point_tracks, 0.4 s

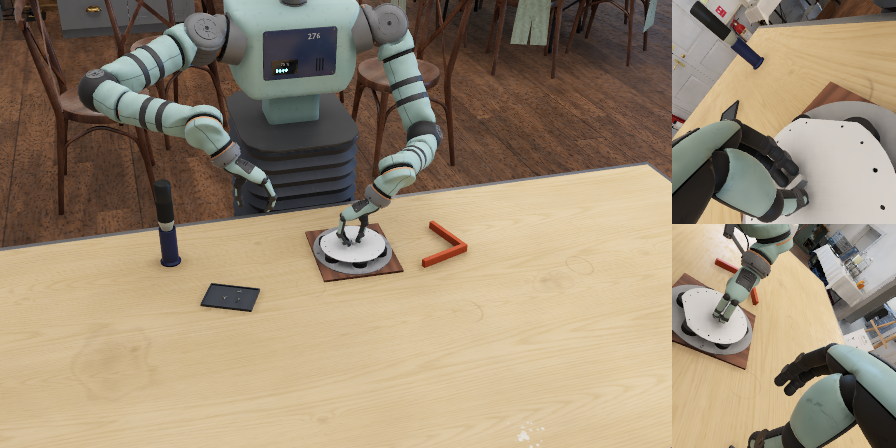R -176 -42 1673, -2 85 53, 97 14 -19, 46, tips 13 10 105, 20 69 105, 6 69 105. L 40 36 1845, -1 86 52, 97 -12 22, 13, tips 13 -27 104, 18 -52 105, 3 -52 105. Base. Camera 1050, 2 -85 -53
0: (251.1, 153.6, 1.609)
1: (238.9, 201.4, 1.679)
2: (268.0, 205.5, 1.666)
3: (0.013, 0.010, 0.105)
4: (0.020, 0.069, 0.105)
5: (0.006, 0.069, 0.105)
10: (353.1, 194.2, 1.783)
11: (358.6, 237.4, 1.849)
12: (345.3, 239.1, 1.842)
13: (0.013, -0.027, 0.104)
14: (0.018, -0.052, 0.105)
15: (0.003, -0.052, 0.105)
base: (0.000, 0.000, 0.000)

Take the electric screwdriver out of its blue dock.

0: (251.2, 153.6, 1.609)
1: (238.9, 201.4, 1.679)
2: (268.1, 205.5, 1.666)
10: (353.1, 192.9, 1.783)
11: (358.6, 236.2, 1.848)
12: (345.2, 237.9, 1.841)
14: (0.017, -0.052, 0.105)
